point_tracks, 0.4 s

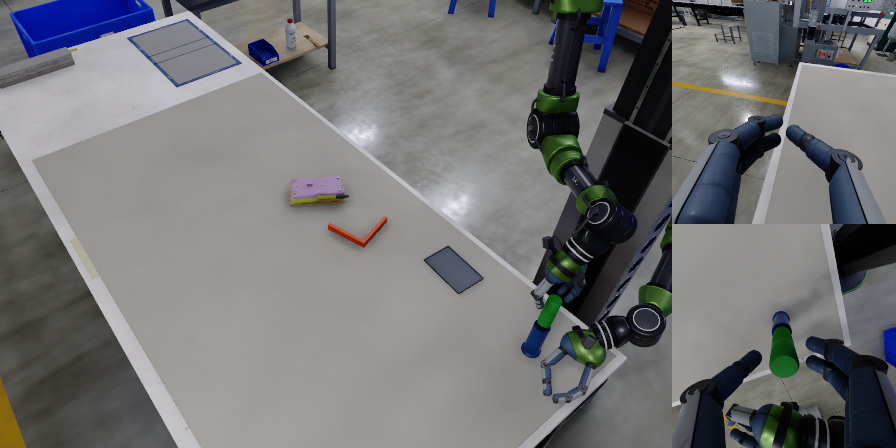R 492 169 1248, 4 69 72, 93 -29 22, 48, tips 0 -33 146, 12 32 146, -12 32 147. L 454 351 1145, -62 77 -17, -73 -47 49, 4, tips 0 11 145, 12 -10 146, -12 -10 146. Base. Camera 1995, 0 -69 -73
0: (566.1, 263.8, 1.161)
1: (539.5, 302.3, 1.240)
2: (564.8, 292.7, 1.255)
3: (0.000, -0.033, 0.146)
4: (0.012, 0.032, 0.146)
5: (-0.012, 0.032, 0.147)
10: (584.0, 345.1, 1.166)
11: (547.8, 388.1, 1.151)
12: (558.3, 395.2, 1.139)
13: (0.000, 0.011, 0.145)
14: (0.012, -0.010, 0.146)
15: (-0.012, -0.010, 0.146)
base: (0.000, 0.000, 0.000)

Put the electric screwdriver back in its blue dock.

0: (572.2, 252.8, 1.129)
1: (544.3, 292.9, 1.209)
2: (570.3, 283.1, 1.224)
4: (0.012, 0.031, 0.146)
10: (584.0, 345.2, 1.166)
11: (547.7, 388.3, 1.151)
12: (558.3, 395.4, 1.139)
